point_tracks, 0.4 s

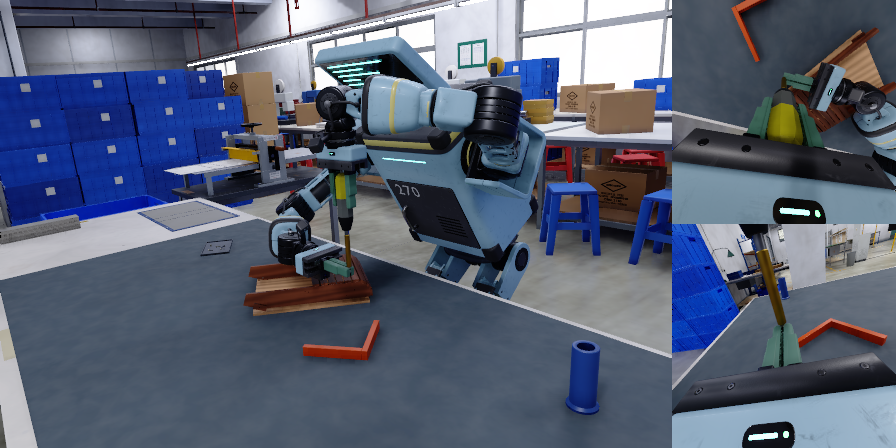R 25 107 1126, 68 21 -71, -74 24 -63, 2. L 18 -49 1074, 7 96 27, -67 -15 73, 33. Base. Camera 513, -8 -96 -27
0: (312.0, 256.4, 1.211)
1: (349.4, 268.4, 1.133)
2: (342.4, 271.3, 1.119)
10: (339.3, 144.8, 1.042)
11: (335.0, 198.8, 1.094)
12: (351.7, 201.7, 1.055)
base: (0.000, 0.000, 0.000)

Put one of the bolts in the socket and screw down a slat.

0: (312.2, 255.5, 1.210)
1: (350.0, 266.7, 1.133)
2: (342.2, 269.9, 1.117)
10: (339.5, 144.8, 1.042)
11: (340.3, 199.7, 1.081)
12: (346.7, 200.8, 1.066)
